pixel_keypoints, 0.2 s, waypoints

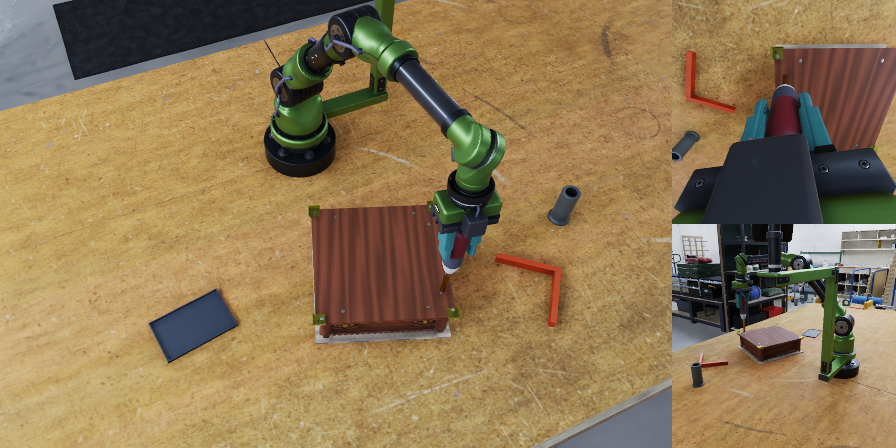R 202 39 1015, 1 66 75, -97 18 -15, 33. Camera 1097, 1 -58 -81

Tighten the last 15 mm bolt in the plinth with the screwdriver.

R629459504631530502607537504
